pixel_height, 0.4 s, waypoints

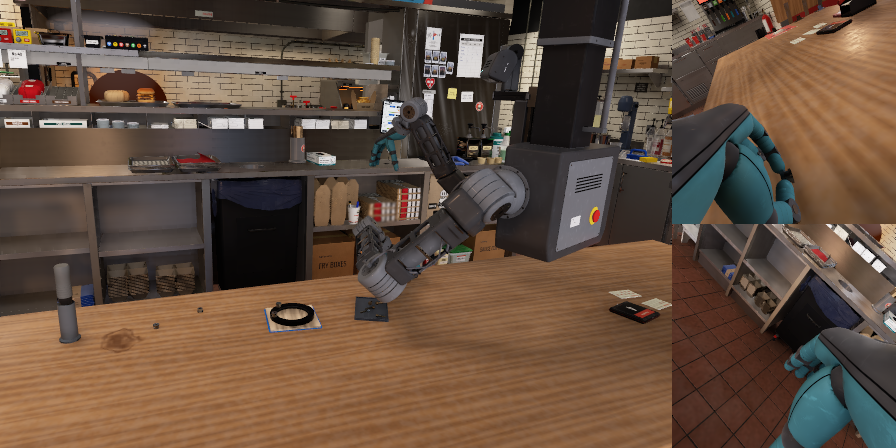R 177 250 1700, 0 100 0, -64 0 76, 96, tips 15 -12 123, 21 106 124, 4 106 125, -13 107 122. L 259 606 1508, 21 96 -16, -94 16 -30, 3, tips 18 -35 106, 18 -60 108, 7 -45 63, -10 -44 55. Base. Camera 623, 1 27 96, 100 -3 0

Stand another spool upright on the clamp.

R383164373 L401276024528482494497t500496498i501506498m500500500r500500500 B500500500
